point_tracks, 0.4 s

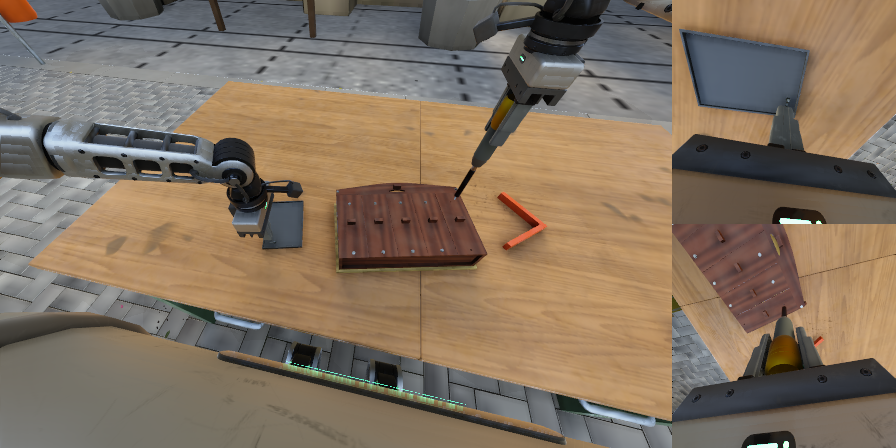R 282 -163 394, 1 58 82, 20 -80 56, 34. L -162 24 527, 0 58 82, -3 82 -58, 0. Base. Head 11 55. Camera 1241, 0 -58 -82
0: (548.1, 46.9, 0.296)
1: (498.7, 139.2, 0.378)
2: (492.4, 121.7, 0.409)
10: (250.6, 199.4, 0.429)
11: (265.4, 236.8, 0.521)
12: (267.1, 229.7, 0.533)
base: (0.000, 0.000, 0.000)
head: (0.197, 0.956)

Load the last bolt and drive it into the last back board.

0: (537.3, 56.7, 0.306)
1: (491.0, 142.8, 0.392)
2: (486.4, 128.4, 0.417)
10: (250.6, 201.2, 0.432)
11: (264.9, 239.8, 0.521)
12: (267.4, 229.4, 0.538)
